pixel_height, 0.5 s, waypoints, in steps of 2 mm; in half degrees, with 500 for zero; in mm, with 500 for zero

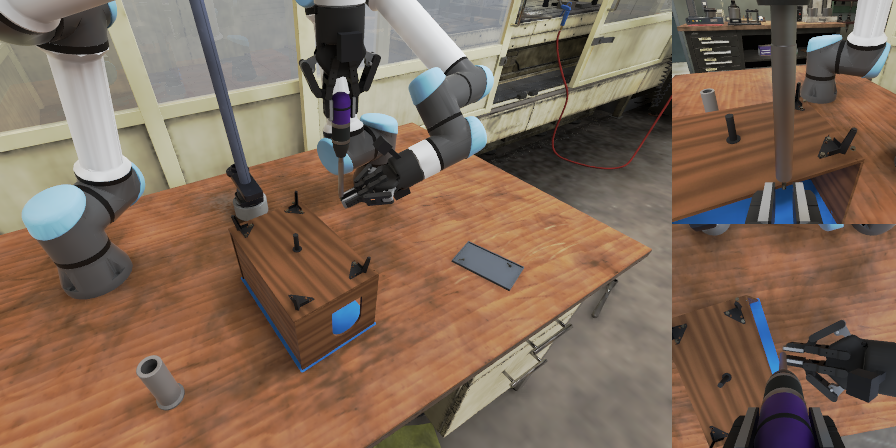R 5 216 591, 0 100 0, 95 -1 31, 34. L 29 418 599, -89 38 -24, -26 0 97, 12. Camera 1394, -1 64 77, 100 2 0

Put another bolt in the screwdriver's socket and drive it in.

R335102599500500500490 L379196485510492493494
